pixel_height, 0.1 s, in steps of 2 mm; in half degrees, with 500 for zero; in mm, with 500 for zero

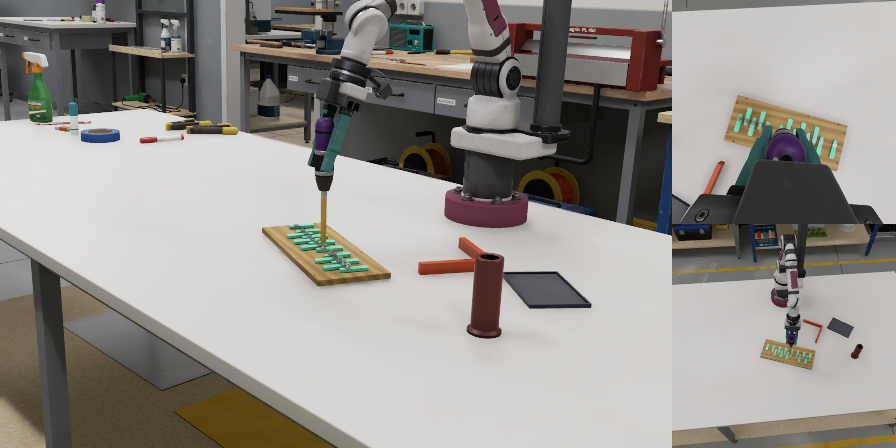R -18 284 1367, -29 94 -18, -53 0 85, 32. Camera 1213, 1 27 96, 100 -2 0

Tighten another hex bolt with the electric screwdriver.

R320162464500500500494
